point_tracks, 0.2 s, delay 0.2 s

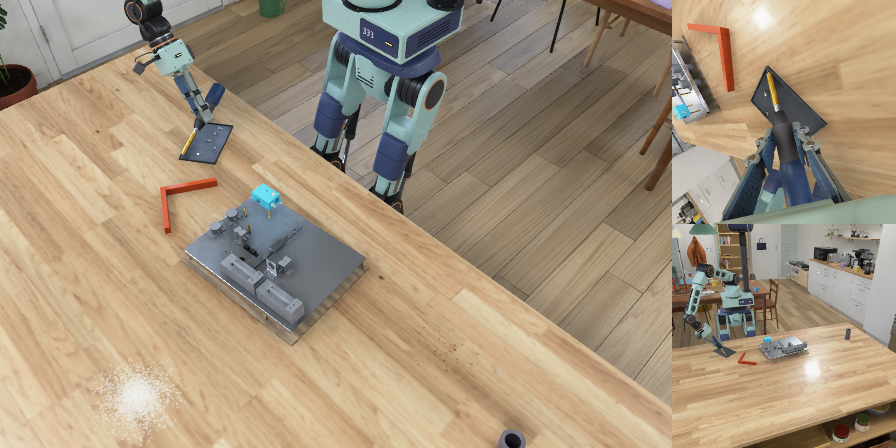R -339 -280 1496, 42 83 36, -55 -8 83, 29. Base. Camera 1765, 0 -66 -75
0: (177.5, 69.6, 1.453)
1: (205.5, 112.5, 1.475)
2: (198.5, 113.9, 1.516)
base: (0.000, 0.000, 0.000)

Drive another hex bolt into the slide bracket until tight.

0: (180.3, 69.4, 1.435)
1: (203.6, 113.7, 1.488)
2: (199.4, 113.3, 1.502)
